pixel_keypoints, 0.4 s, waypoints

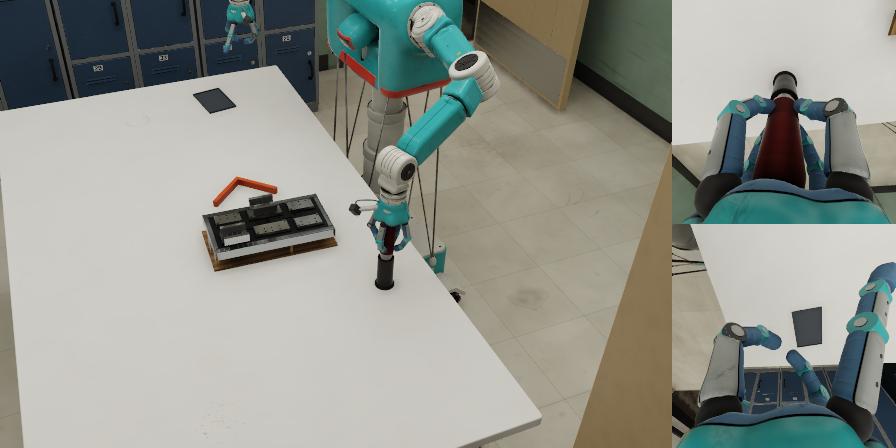R -290 -562 2333, -1 79 61, -90 -27 34, 13, tips 0 -13 111, 94 0 110, 0 13 111, -92 0 112. L 122 45 1756, -4 81 59, -84 -34 41, 31, tips 0 24 122, 22 0 123, 0 -21 123, -20 0 122. Base. Camera 1233, 1 -79 -61

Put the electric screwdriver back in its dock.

R403172500412230499401227501t500499500i503500497m500501500r497500497 L555465501538520504566536498t500511501i515500500m500486501r486500501 B500500500
